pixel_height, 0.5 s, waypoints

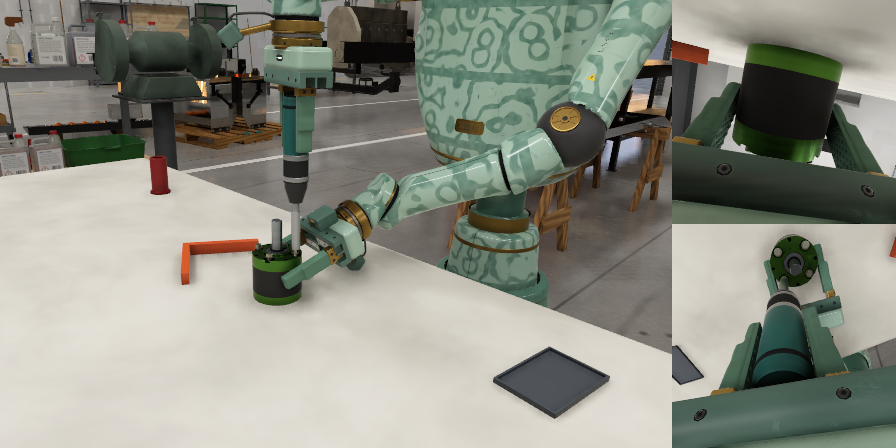R -50 132 722, 0 100 0, -49 0 87, 35. L -77 325 730, -78 37 -50, 54 0 -84, 72. Base. Camera 367, 1 33 94, 100 -3 0

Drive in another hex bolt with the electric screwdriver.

R295145227500500500465 L277268041500500500490 B500500500
